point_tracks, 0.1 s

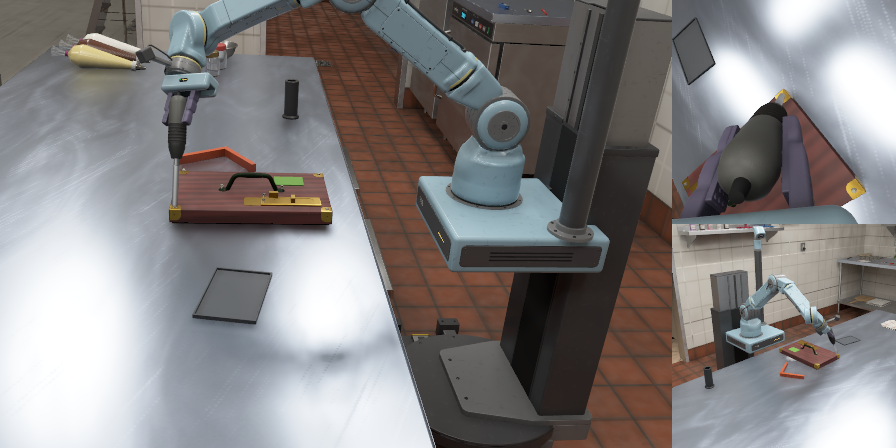R -314 -199 1320, -17 93 -33, -92 -3 40, 34. Base. Camera 586, 7 -90 -43
0: (184.4, 63.7, 1.360)
1: (180.8, 117.3, 1.310)
2: (157.6, 118.3, 1.331)
base: (0.000, 0.000, 0.000)

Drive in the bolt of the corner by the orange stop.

0: (184.2, 61.6, 1.357)
1: (173.4, 115.5, 1.314)
2: (164.8, 115.9, 1.322)
